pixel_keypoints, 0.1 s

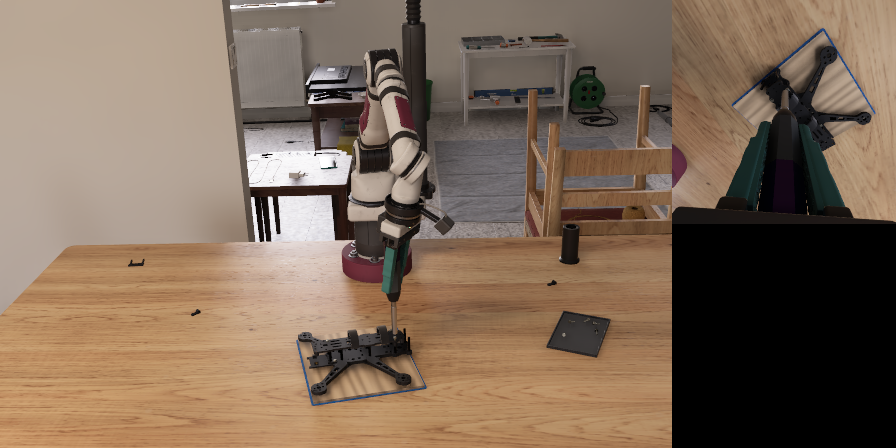R 105 108 1440, -9 87 48, -57 35 -74, 28. Camera 830, -6 -92 -38

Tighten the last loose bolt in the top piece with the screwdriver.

R563503499558583491552590506
